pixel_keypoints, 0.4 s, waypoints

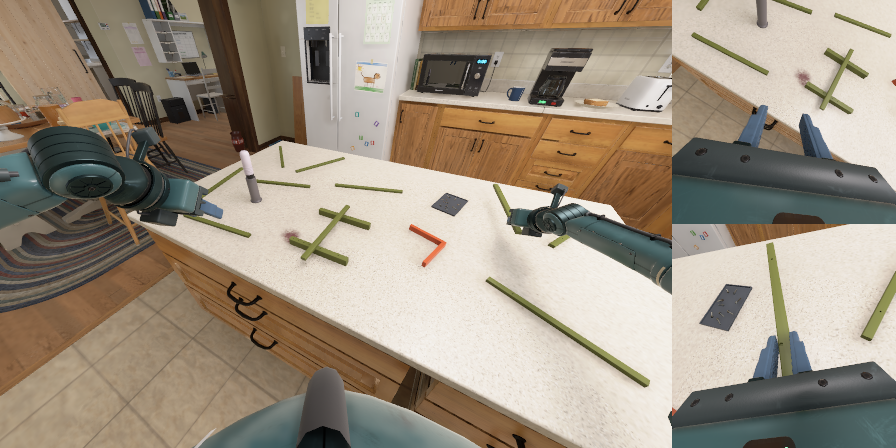R 569 -11 708, 24 -1 97, 95 18 -23, 17. L -266 -25 451, 8 20 98, 99 8 -10, 45. Base. Head -2 39. Camera 525, 0 -78 -63

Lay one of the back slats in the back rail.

R706475398670478416680480422 L316450500 B500500500
